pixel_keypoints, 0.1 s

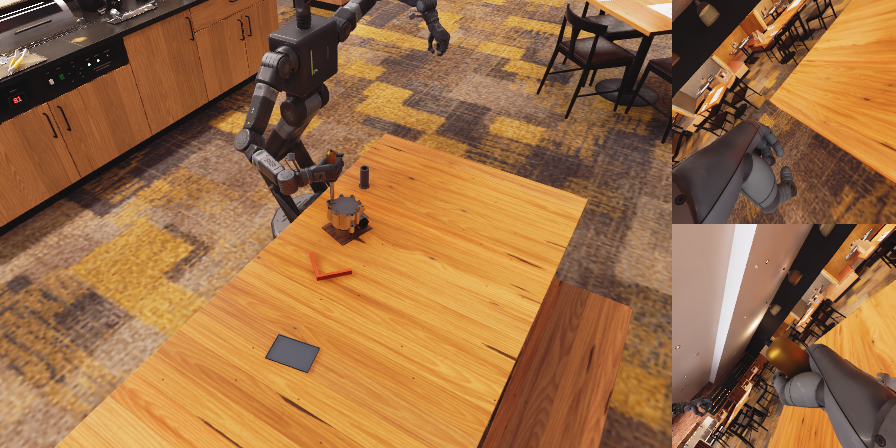R 17 -253 1870, 54 -63 56, 83 30 -47, 0, tips 35 65 102, 20 37 68, 6 37 68, -10 33 63, -22 32 60. L 452 -764 2281, 2 74 68, -59 -54 60, 7, tips 18 -31 106, 18 -63 108, 6 -44 74, -10 -40 66, -21 -39 60. Base. Camera 1383, -2 -74 -67

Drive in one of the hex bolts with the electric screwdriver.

R486427502t498505497i501507490m499508489r499510489l499509485 L601208500597247498599248502t500500499i500501500m500500500r500500500l500500500 B500500500
